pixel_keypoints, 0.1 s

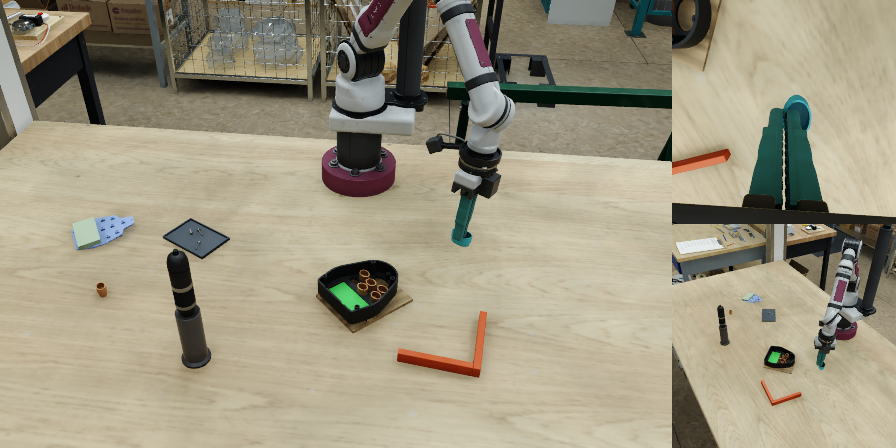R 224 15 1146, -9 80 59, 60 -43 67, 2. Camera 795, 0 -80 -60

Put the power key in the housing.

R609439487591525490597520486
